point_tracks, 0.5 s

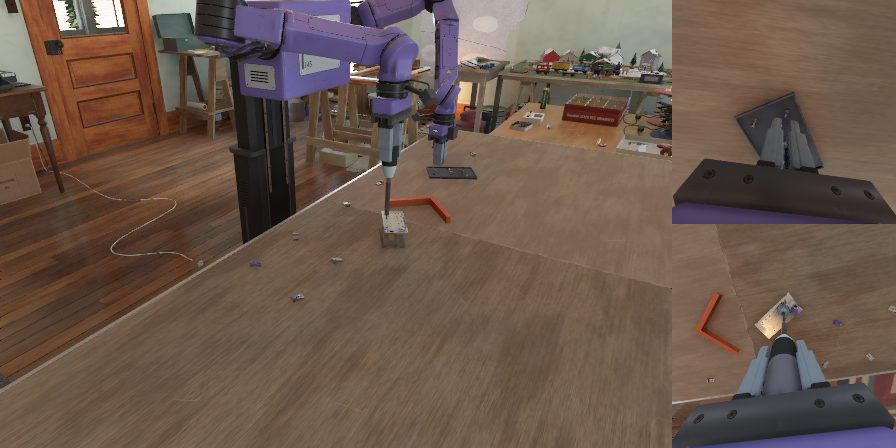R 118 -155 1010, 1 90 44, -54 37 -76, 34. L 333 -206 1497, 0 89 45, 61 -36 71, 10. Base. Camera 524, 0 -89 -45
0: (391.5, 95.9, 0.958)
1: (394.4, 148.8, 1.031)
2: (383.2, 155.2, 0.990)
10: (441.9, 122.6, 1.444)
11: (440.2, 158.2, 1.508)
12: (436.0, 160.6, 1.487)
base: (0.000, 0.000, 0.000)

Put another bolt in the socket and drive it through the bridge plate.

0: (391.4, 95.3, 0.957)
1: (393.3, 148.8, 1.027)
2: (384.2, 154.1, 0.993)
10: (441.5, 124.4, 1.446)
11: (439.9, 159.8, 1.510)
12: (435.5, 162.2, 1.489)
